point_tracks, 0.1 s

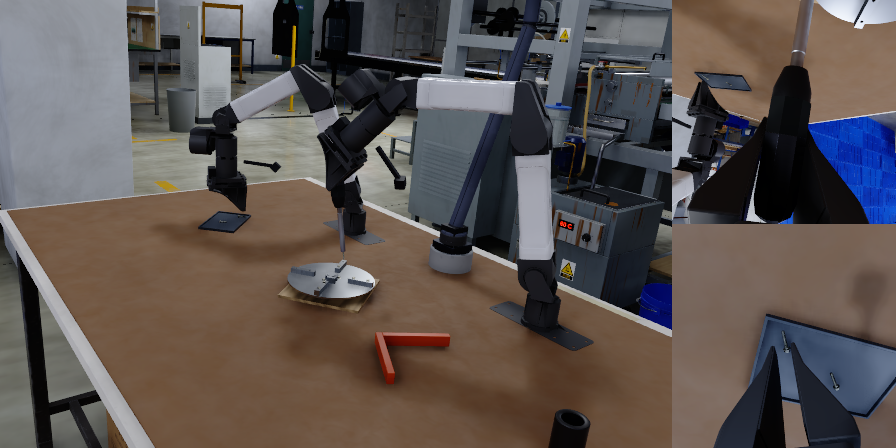R -256 -48 1685, -6 94 34, 29 34 -89, 13. L -4 -84 1303, -67 56 49, -42 26 -87, 29. Camera 531, 6 -95 -31
0: (242.1, 162.9, 1.645)
1: (240.9, 203.5, 1.700)
2: (242.8, 207.3, 1.670)
10: (372.6, 148.6, 1.244)
11: (328.2, 186.0, 1.281)
12: (337.8, 181.3, 1.324)

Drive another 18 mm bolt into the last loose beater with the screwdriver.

0: (242.2, 164.6, 1.647)
1: (240.9, 205.2, 1.702)
2: (242.9, 209.0, 1.672)
10: (372.6, 148.7, 1.244)
11: (329.3, 185.5, 1.286)
12: (336.8, 181.8, 1.319)
